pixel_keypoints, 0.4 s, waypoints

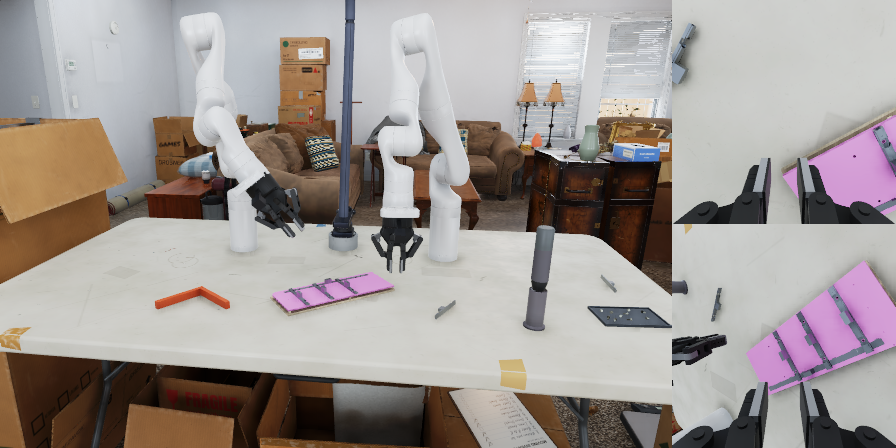R -109 4 1236, 61 78 14, -78 56 27, 24. L 153 100 1253, 0 96 28, -100 -1 4, 20. Camera 542, 0 -96 -28

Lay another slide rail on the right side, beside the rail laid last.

R426445500463494500449508500 L608502474598568483612573468
